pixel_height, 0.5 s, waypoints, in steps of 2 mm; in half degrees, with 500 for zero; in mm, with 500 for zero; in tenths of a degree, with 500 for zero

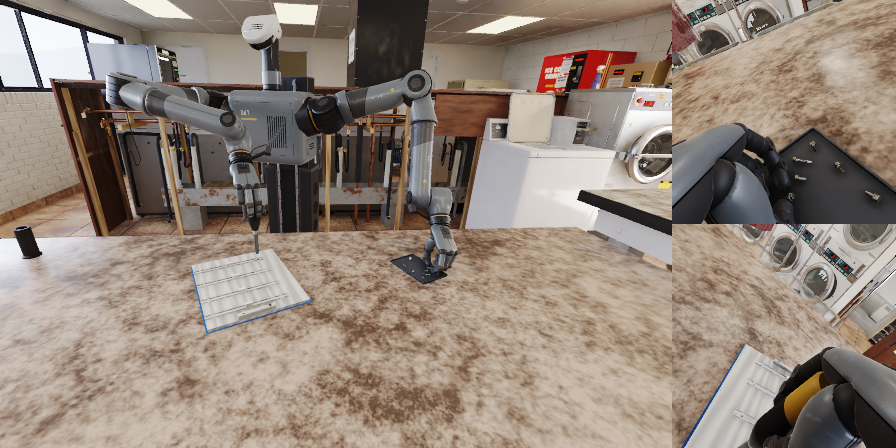R -232 312 847, 3 100 -3, 34 -4 -94, 27, tips 17 27 123, 26 70 124, 6 70 124, -14 42 56. L 300 483 821, -25 97 -4, -32 -5 95, 1, tips 17 -34 108, 25 -59 109, 6 -44 75, -13 -40 67. Base. Camera 1245, 1 38 92, 100 -2 0

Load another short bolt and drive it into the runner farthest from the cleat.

R253208467500500500485t504534486i500484495m499483493r500500500 L430268381500500500499t500498500i500503500m500500500r500500500 B500500500
